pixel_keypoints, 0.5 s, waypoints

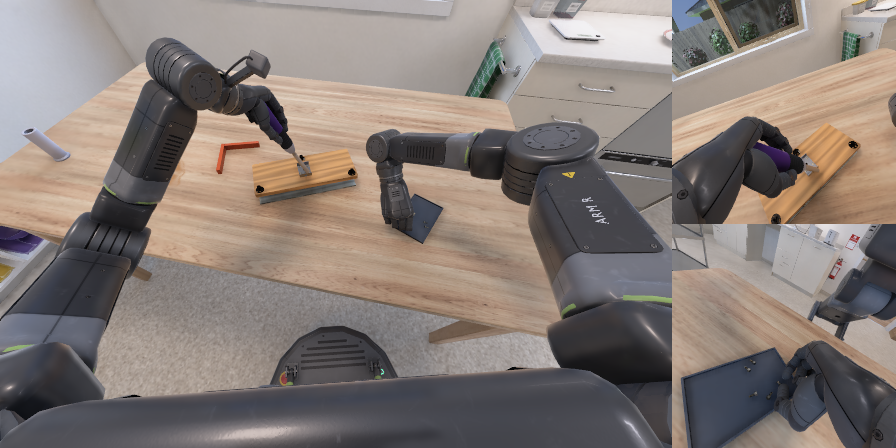R 197 -7 648, 30 51 81, 5 84 -55, 1, tips 17 36 106, 18 59 108, 7 44 74, -10 40 66, -21 39 60. L -131 -215 529, 33 46 82, -5 88 -48, 23, tips 15 -26 124, 23 -62 125, 6 -65 125, -10 -43 56, -22 -42 51. Base. Head -3 53. Camera 557, 1 -53 -85

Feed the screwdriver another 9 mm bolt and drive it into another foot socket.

R564460514566492515568503507t500500500i500500500m500500500r500500500l500500500 L410287499443367506444356493t500478493i498510497m500512495r500500500l501501500 B500500500
